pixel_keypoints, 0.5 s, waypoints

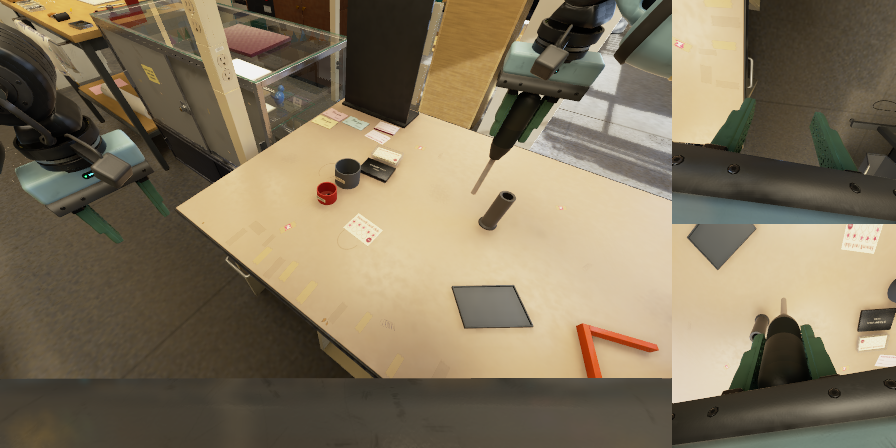R 302 -162 450, 0 61 79, -91 -33 26, 36. L -301 -6 394, -1 62 79, -68 57 -46, 60. Base. Head 0 52. Camera 579, 0 -62 -79

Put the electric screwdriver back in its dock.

R757264623720373595695359602 L241396499 B500500500
